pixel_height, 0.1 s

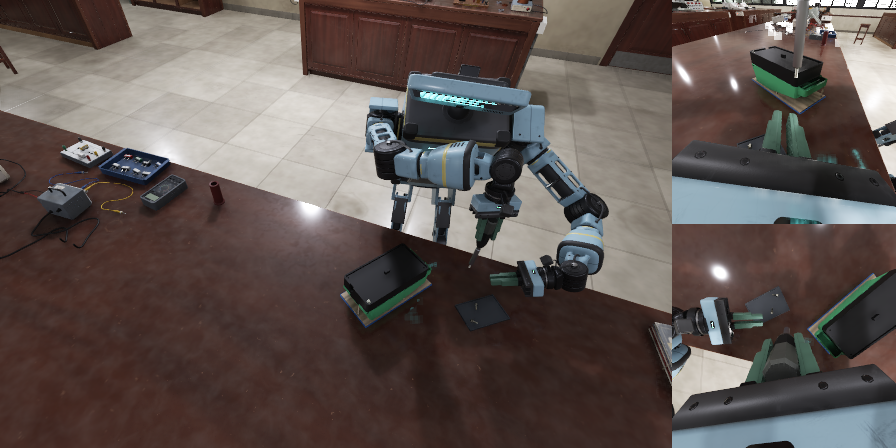R 424 696 636, 2 98 -20, -100 0 -7, 29. L 501 871 611, -94 30 14, 20 19 96, 9. Base. Camera 1009, 1 72 70, 100 -1 0

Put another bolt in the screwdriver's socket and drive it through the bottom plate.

R467228309500491500490 L491282129476509481501
